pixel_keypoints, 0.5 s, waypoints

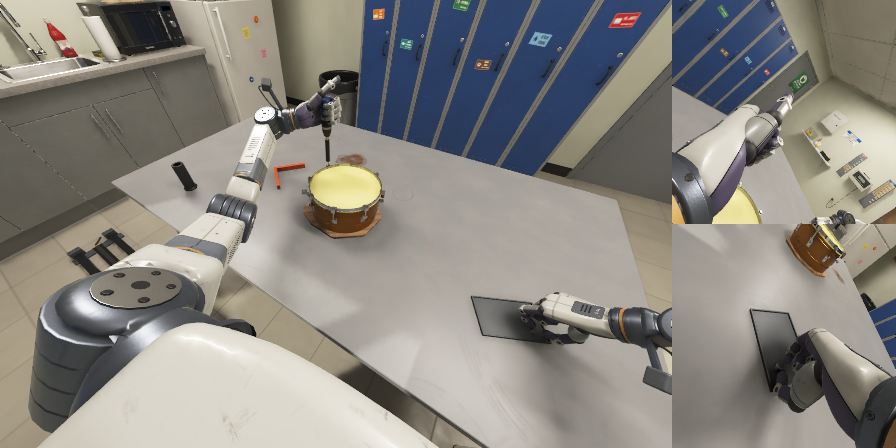R 465 245 520, 0 67 74, -65 -56 51, 4, tips 18 33 106, 18 61 107, 6 43 74, -10 40 66, -21 39 60. L 20 -313 608, 84 34 -44, -52 72 -45, 0, tips 66 -95 80, 22 -36 68, 5 -34 66, -11 -32 64, -27 -37 69. Base. Head 32 48. Camera 559, 0 -67 -74

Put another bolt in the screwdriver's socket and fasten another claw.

R739625499705663496691647503t500500500i500500500m500500500l500500500 L473319499506329500509323500t499499500i500500497m500497495r500497496l500499498 B500500500
